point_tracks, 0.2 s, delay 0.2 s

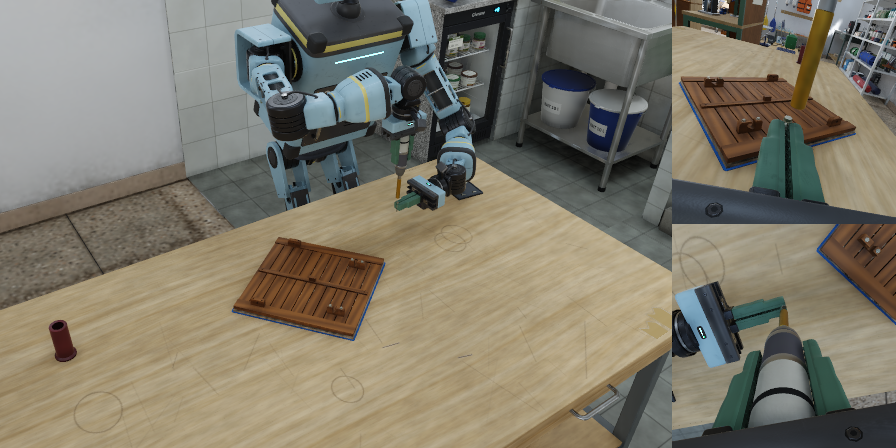R 172 -177 1771, -3 82 57, -82 31 -48, 31. L 177 -53 1858, -80 38 -47, -60 -47 65, 2. Base. Camera 1143, 3 -82 -57
0: (403.9, 114.5, 1.703)
1: (407.5, 153.5, 1.783)
2: (392.5, 158.5, 1.759)
10: (430.8, 188.8, 1.914)
11: (396.4, 202.2, 1.865)
12: (401.6, 205.8, 1.851)
base: (0.000, 0.000, 0.000)

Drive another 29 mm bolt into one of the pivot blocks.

0: (404.1, 117.6, 1.703)
1: (403.5, 157.9, 1.776)
2: (397.2, 160.1, 1.766)
10: (430.8, 188.8, 1.914)
11: (396.6, 202.3, 1.865)
12: (401.4, 205.6, 1.852)
